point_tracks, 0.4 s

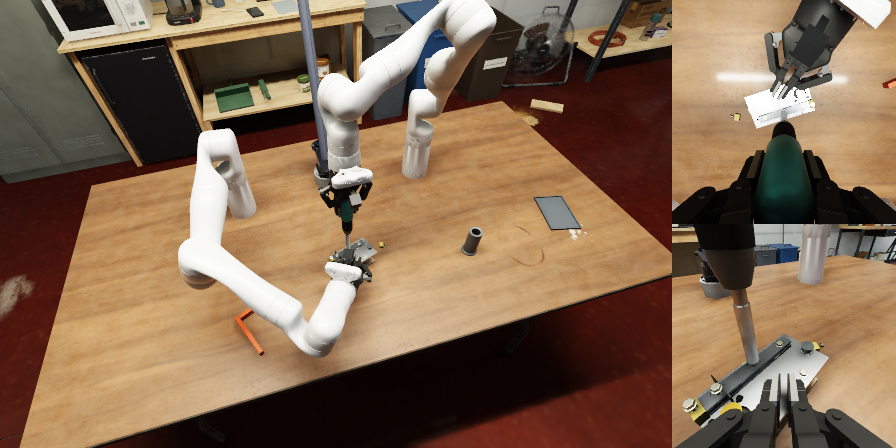R 54 109 1022, 28 -41 87, 96 18 -22, 6. L 27 -45 923, 5 66 75, -96 23 -13, 35. Camera 923, -5 -65 -76
0: (343.1, 283.6, 0.918)
1: (349.4, 259.6, 1.025)
2: (358.2, 261.5, 1.019)
10: (343.8, 170.6, 0.832)
11: (335.2, 208.3, 0.919)
12: (355.5, 203.5, 0.926)

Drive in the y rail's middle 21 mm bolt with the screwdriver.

0: (343.1, 284.2, 0.921)
1: (349.0, 260.4, 1.029)
2: (358.4, 262.4, 1.023)
10: (344.0, 173.6, 0.840)
11: (337.1, 210.3, 0.927)
12: (353.8, 206.4, 0.933)
